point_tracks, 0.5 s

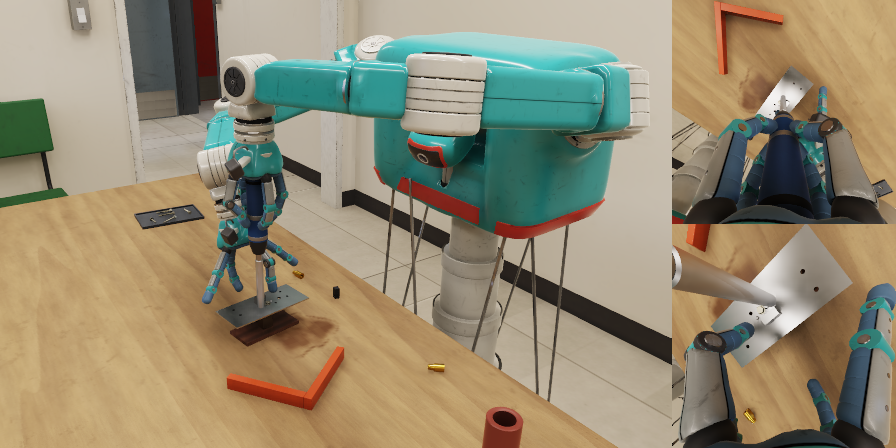R -142 107 1054, 24 96 15, -68 6 73, 86, tips 0 -49 123, 96 0 109, 0 49 123, -96 0 109. L -123 -7 938, -2 93 37, -83 19 -52, 24, tips 0 17 121, 18 0 122, 0 -20 122, -19 0 122. Base. Camera 1315, 1 -92 -38
0: (235.4, 218.5, 1.037)
1: (271.9, 285.1, 1.016)
2: (236.8, 284.2, 1.093)
3: (0.000, -0.049, 0.123)
4: (0.096, 0.000, 0.109)
5: (0.000, 0.049, 0.123)
6: (-0.096, 0.000, 0.109)
10: (253.6, 142.6, 0.893)
11: (243.1, 220.8, 0.927)
12: (268.4, 215.6, 0.949)
13: (0.000, 0.017, 0.121)
14: (0.018, 0.000, 0.122)
15: (0.000, -0.020, 0.122)
16: (-0.019, 0.000, 0.122)
base: (0.000, 0.000, 0.000)

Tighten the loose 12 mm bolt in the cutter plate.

0: (235.4, 218.5, 1.037)
1: (271.9, 285.0, 1.016)
2: (236.7, 284.2, 1.093)
5: (0.000, 0.050, 0.123)
6: (-0.095, 0.000, 0.109)
10: (253.9, 150.0, 0.898)
11: (248.1, 226.6, 0.935)
12: (264.5, 223.1, 0.950)
13: (-0.001, -0.010, 0.102)
14: (-0.020, 0.001, 0.090)
15: (0.000, 0.020, 0.089)
16: (0.019, 0.000, 0.090)
base: (0.000, 0.000, 0.001)
